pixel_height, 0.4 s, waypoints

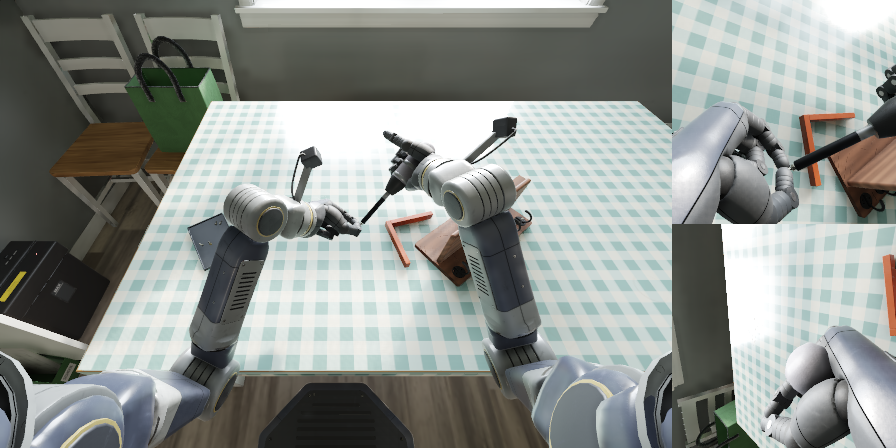R 113 344 461, -64 -3 77, 46 79 41, 0, tips 16 22 124, 21 27 114, 6 42 76, -10 38 75, -22 37 73. L 49 453 328, 85 52 -10, 20 -50 -85, 0, tips 18 -39 106, 19 -52 108, 6 -44 66, -10 -42 59, -22 -40 54. Base. Head 0 53. Camera 598, 0 80 60, 100 0 0

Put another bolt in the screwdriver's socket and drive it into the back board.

R391141254500500500500t507525493i504483485m500501497r500502492l501503486 L359228145t501497499i500502499m500500500r500500500l500500500 B500500500
